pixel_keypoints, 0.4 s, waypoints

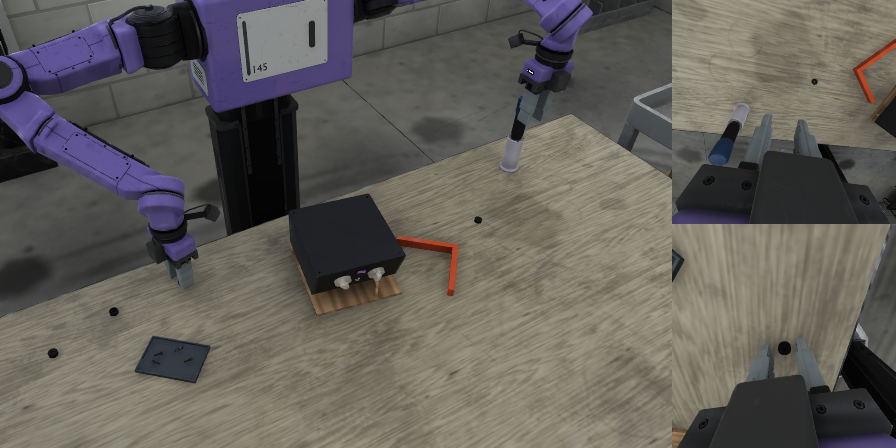R -314 106 1200, -1 73 68, -69 -50 52, 31. L 412 -228 1247, -9 76 65, -87 26 -43, 30. Base. Camera 919, 1 -73 -68

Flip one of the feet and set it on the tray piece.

R336516504352588505339570502 L712258500
